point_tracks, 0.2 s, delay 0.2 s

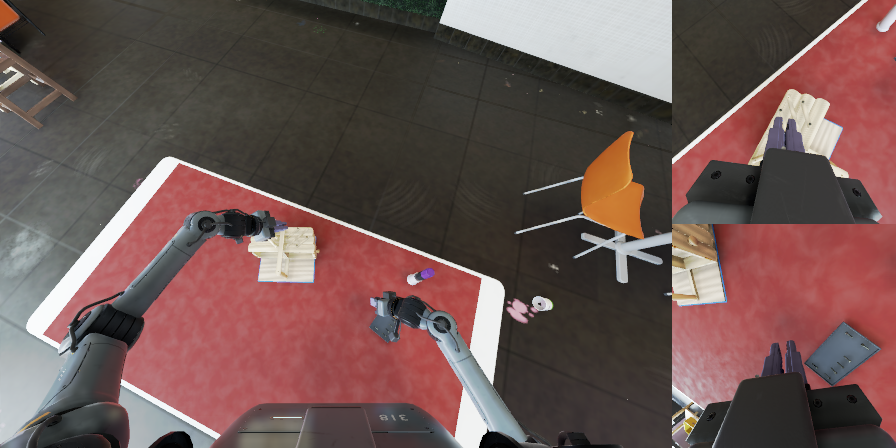R 149 290 841, -35 16 92, 94 2 35, 10. L -198 9 834, 50 3 87, 30 93 -20, 6. Base. Head 0 69. Camera 1050, 0 -36 -93
0: (393.5, 306.2, 0.730)
1: (371.2, 300.8, 0.836)
2: (378.1, 300.0, 0.846)
10: (255.8, 225.0, 0.731)
11: (282.6, 228.8, 0.832)
12: (280.9, 222.2, 0.837)
base: (0.000, 0.000, 0.000)
head: (-0.001, 1.200)

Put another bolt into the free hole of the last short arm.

0: (397.8, 325.3, 0.758)
1: (379.6, 320.4, 0.868)
2: (385.7, 316.2, 0.877)
10: (248.1, 217.6, 0.768)
11: (270.5, 224.6, 0.877)
12: (268.7, 220.2, 0.882)
head: (0.001, 1.199)
